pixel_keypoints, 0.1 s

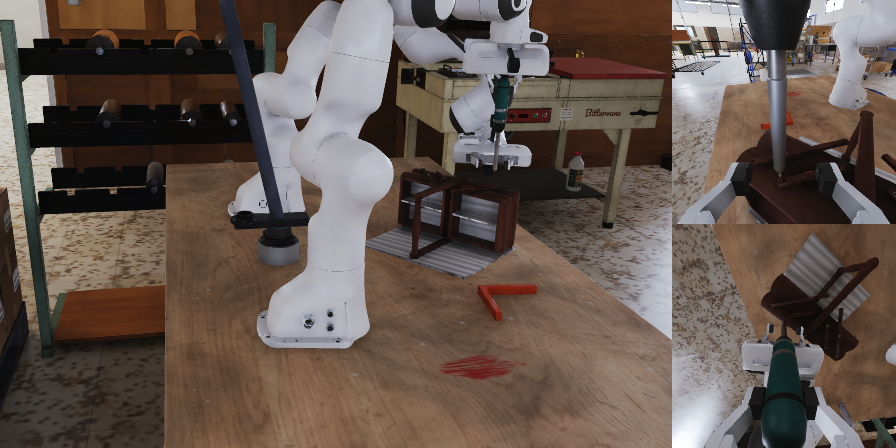R 406 -330 1712, -2 94 33, -100 -4 3, 30. L 400 -153 1796, -13 46 -88, -99 -7 11, 56. Camera 674, 3 -94 -34

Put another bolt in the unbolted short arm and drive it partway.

R670230499669305500660305499 L652384500640408500670411500
